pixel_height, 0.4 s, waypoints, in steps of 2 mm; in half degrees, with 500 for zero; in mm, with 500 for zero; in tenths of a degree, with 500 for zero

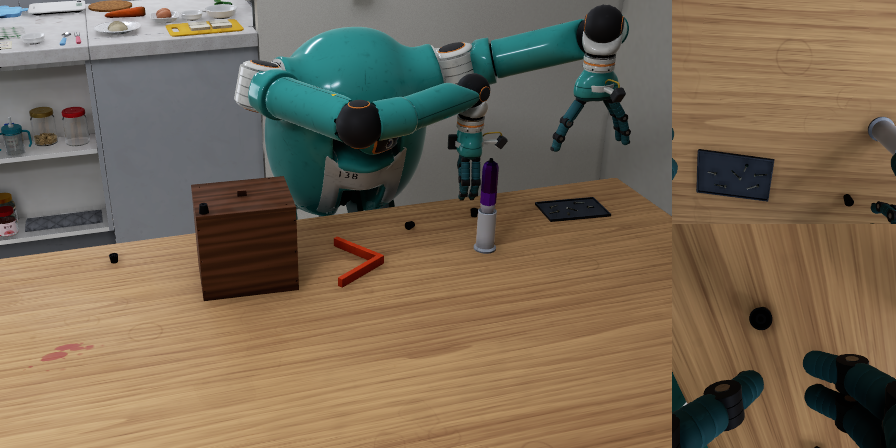R 283 814 1791, -2 100 1, 6 1 -100, 24, tips 0 -21 145, 12 20 147, -12 20 147. L 504 637 1638, 1 100 0, -96 1 -27, 126, tips 0 75 145, 12 -74 147, -12 -74 147. Base. Camera 1650, -1 45 89, 100 1 0

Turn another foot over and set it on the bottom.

R477200399500461499501t500499500i500500500m500500499 L589139506500500500500
